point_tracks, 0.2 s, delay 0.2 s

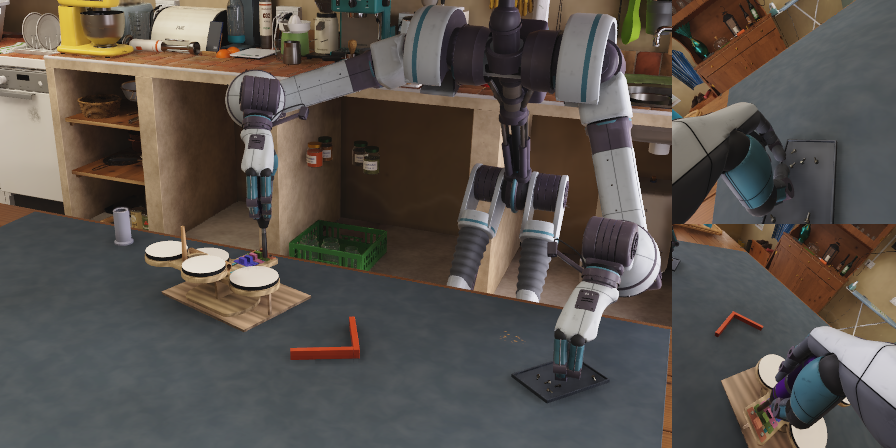R -158 -35 1709, 1 93 38, -10 38 -92, 25, tips 23 36 153, 33 80 154, 9 81 154. L 409 268 1394, -5 93 36, 45 -30 84, 0, tips 24 -44 133, 27 -72 136, 9 -54 92. Base. Camera 1547, 0 -93 -37
0: (260.2, 154.1, 1.663)
1: (264.6, 203.3, 1.729)
2: (260.7, 210.7, 1.688)
3: (0.023, 0.036, 0.153)
4: (0.033, 0.080, 0.154)
5: (0.009, 0.081, 0.154)
10: (575.6, 313.6, 1.351)
11: (566.2, 371.2, 1.403)
12: (563.9, 376.4, 1.386)
13: (0.024, -0.044, 0.133)
14: (0.027, -0.072, 0.136)
15: (0.009, -0.054, 0.092)
base: (0.000, 0.000, 0.000)

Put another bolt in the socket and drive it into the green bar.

0: (260.7, 154.5, 1.661)
1: (264.5, 204.9, 1.720)
2: (261.9, 209.9, 1.692)
3: (0.024, 0.058, 0.146)
4: (0.031, 0.069, 0.151)
5: (0.009, 0.069, 0.149)
10: (575.6, 313.6, 1.351)
11: (566.3, 371.1, 1.403)
12: (563.9, 376.3, 1.386)
13: (0.024, -0.045, 0.133)
14: (0.027, -0.072, 0.135)
